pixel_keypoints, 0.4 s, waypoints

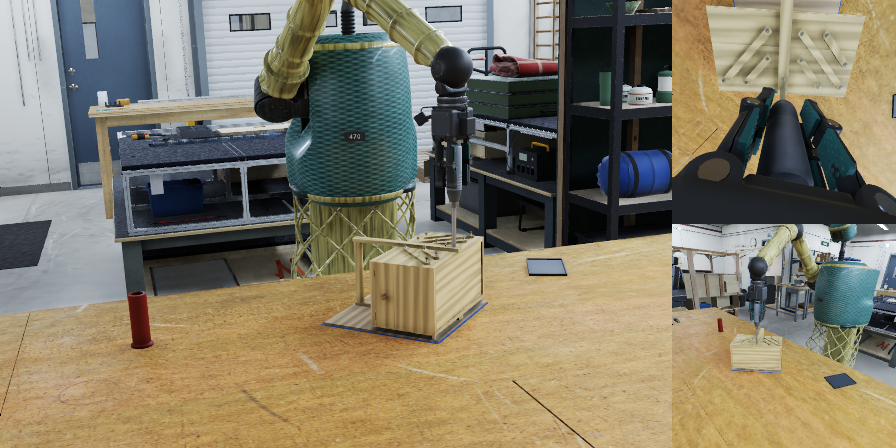R 249 -99 1740, 4 97 22, 70 -18 69, 33. Base. Camera 626, -5 -97 -22

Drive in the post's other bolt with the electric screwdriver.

R610340499605426501617422498
